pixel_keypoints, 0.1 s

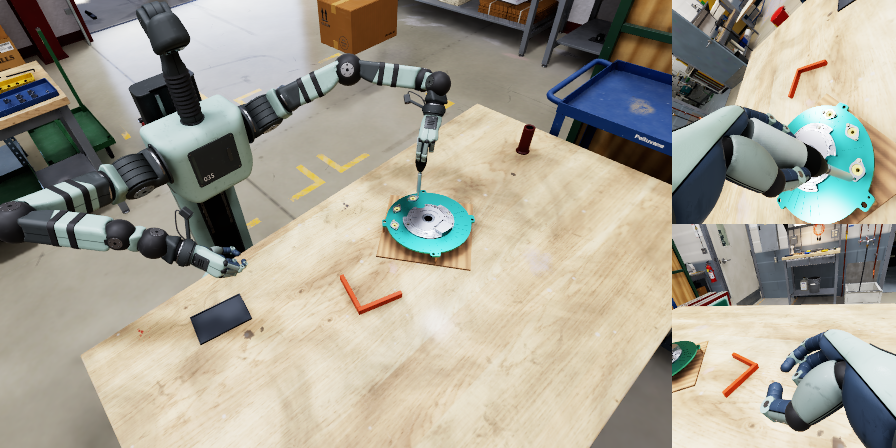R -223 82 998, 70 -2 72, 61 55 -58, 8, tips 15 25 90, 15 54 91, 6 36 62, -9 34 55. L 257 -207 1235, 2 71 71, 25 -69 68, 27, tips 13 -19 105, 20 -59 105, 5 -58 106, -9 -36 46. Base. Camera 983, -7 -69 -72

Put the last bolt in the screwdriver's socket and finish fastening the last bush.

R361556500405545498409553502t501500500i500500500m500500500r500500500 L590341499585390495584399504t503470489i498514496m499515494r500500500 B500500500
